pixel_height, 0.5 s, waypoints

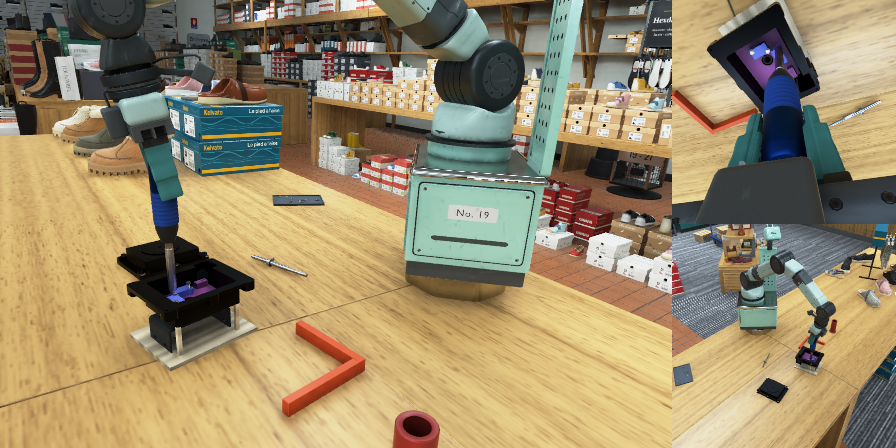R -223 163 618, 19 98 11, -49 0 87, 34. Camera 389, 1 32 95, 100 -4 0

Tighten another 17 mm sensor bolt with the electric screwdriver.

R166187222500500500490
